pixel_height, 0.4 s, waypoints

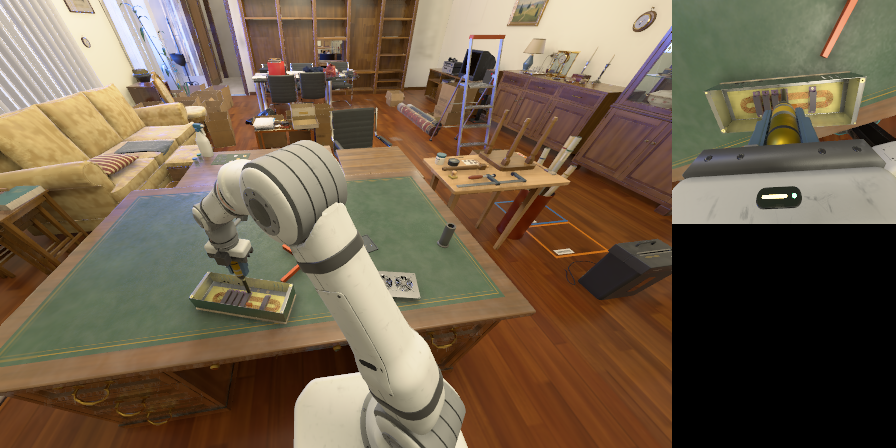R -297 560 419, -1 100 0, 99 1 -17, 32. Base. Camera 709, 0 66 75, 100 0 0

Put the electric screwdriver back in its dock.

R238268153500500499468 B500500500
